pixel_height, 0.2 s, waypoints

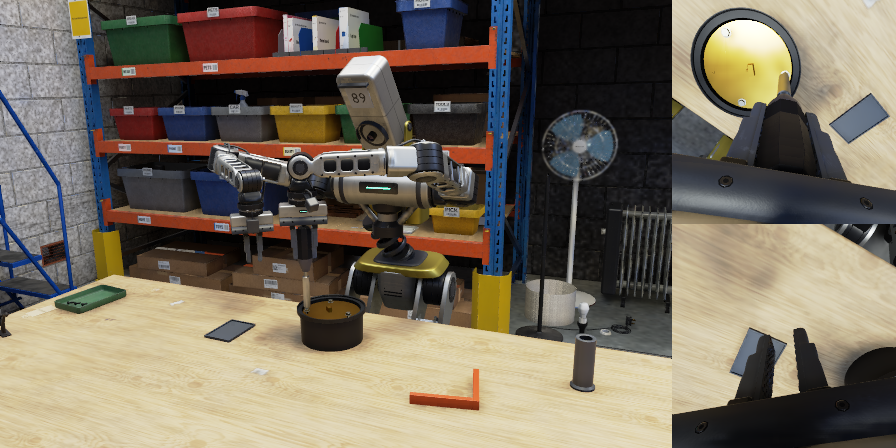R -234 439 1510, 1 100 0, 98 -1 22, 19. L -84 379 1326, 1 100 0, -100 0 -9, 34. Base. Camera 602, -1 23 97, 100 3 0

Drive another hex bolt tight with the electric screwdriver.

R253256163 L304253223500500500490
